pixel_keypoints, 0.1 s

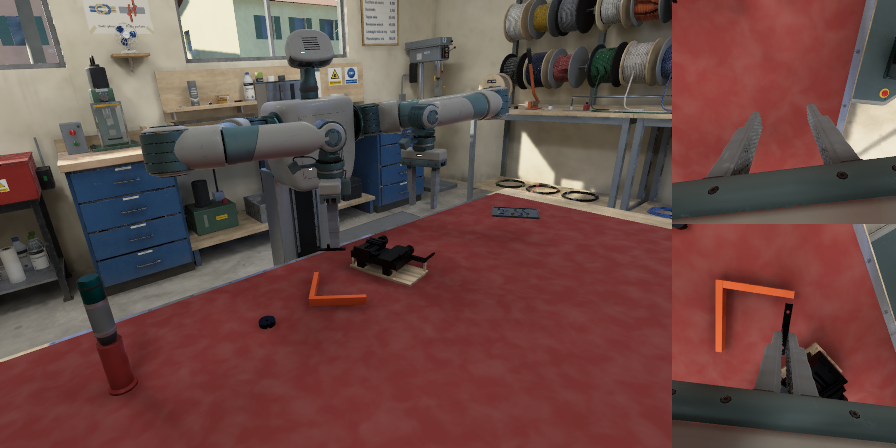R -2 44 959, 6 93 35, 5 -35 93, 7. L 269 -66 1194, 7 94 34, -75 -18 64, 62. Base. Camera 481, -7 -94 -35

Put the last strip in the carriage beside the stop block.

R519450524523519527520515519 L586410500574464500597470500
